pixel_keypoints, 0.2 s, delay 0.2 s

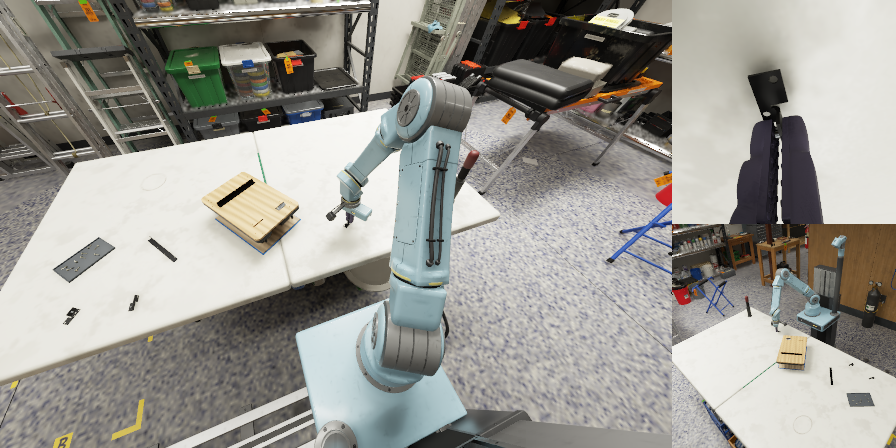R 51 -21 843, 0 62 79, -81 -46 36, 4. Base. Camera 676, 0 -62 -78

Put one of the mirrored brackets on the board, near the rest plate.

R514453491514489494511487490
